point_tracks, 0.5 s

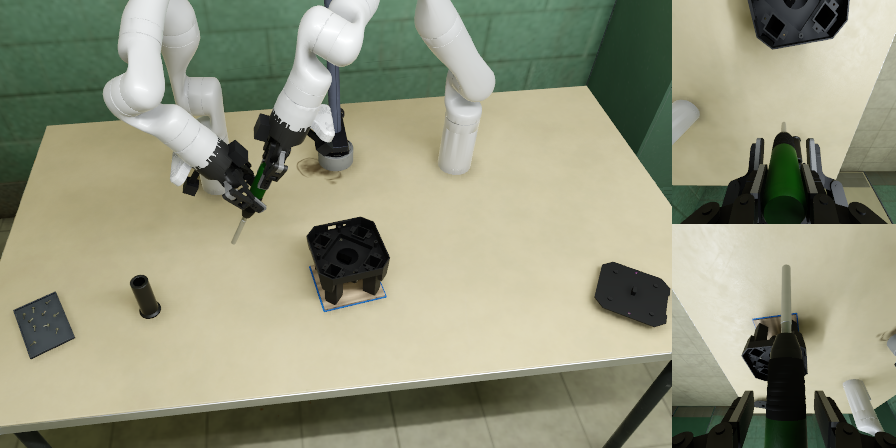R -160 -61 1193, 58 51 64, -12 -72 68, 55. L -136 -100 1158, -41 65 63, 12 73 -68, 31. Camera 1121, -1 -68 -73
0: (212.4, 157.9, 1.116)
1: (255.3, 205.9, 1.168)
2: (254.4, 179.9, 1.219)
10: (287.4, 124.6, 1.081)
11: (265.6, 180.5, 1.141)
12: (264.7, 163.0, 1.175)

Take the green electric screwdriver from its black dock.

0: (204.2, 151.7, 1.104)
1: (248.0, 200.5, 1.155)
2: (247.3, 174.5, 1.206)
10: (287.1, 124.2, 1.080)
11: (265.3, 178.4, 1.143)
12: (264.5, 164.3, 1.170)
